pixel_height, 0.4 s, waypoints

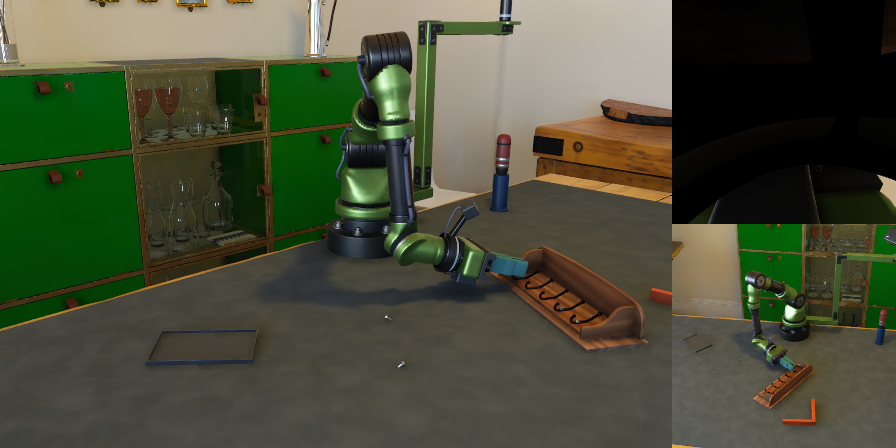R 323 405 1077, 94 26 20, -21 2 98, 6. Camera 443, 0 29 96, 100 0 0

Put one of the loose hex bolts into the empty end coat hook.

R516267035503500500499
